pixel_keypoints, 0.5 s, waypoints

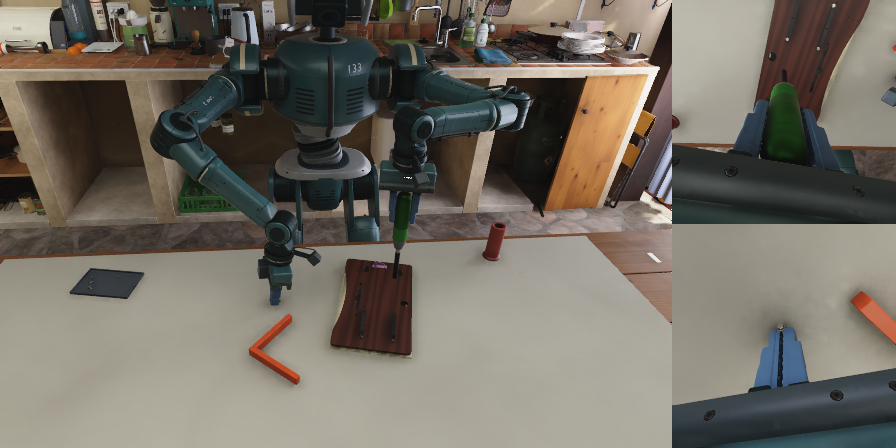R -150 183 1113, -14 84 51, 28 53 -80, 2. L 143 -17 983, -2 83 55, -99 -8 8, 32. Base. Camera 1543, 2 -83 -55

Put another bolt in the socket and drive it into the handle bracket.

R433530481436589482437594486 L537399497529475496538476498 B500500500
